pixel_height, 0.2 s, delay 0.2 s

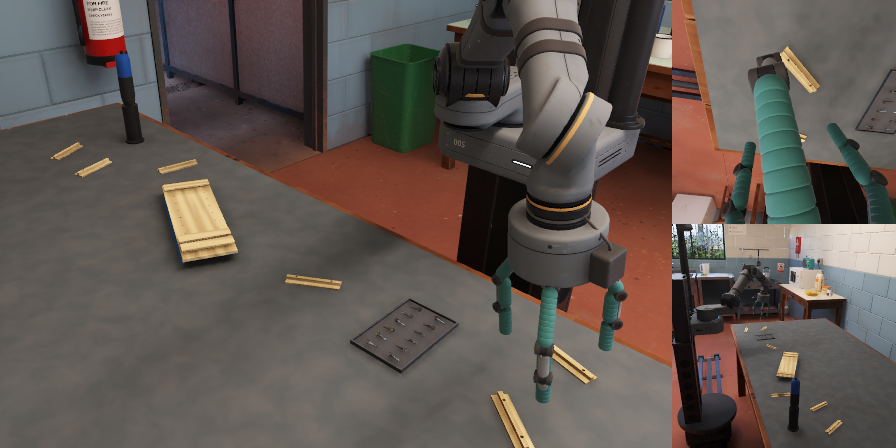R 264 502 575, 15 99 2, -98 15 -12, 120. Base. Camera 612, 1 49 87, 100 -1 0

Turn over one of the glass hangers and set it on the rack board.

R548360102500500499500
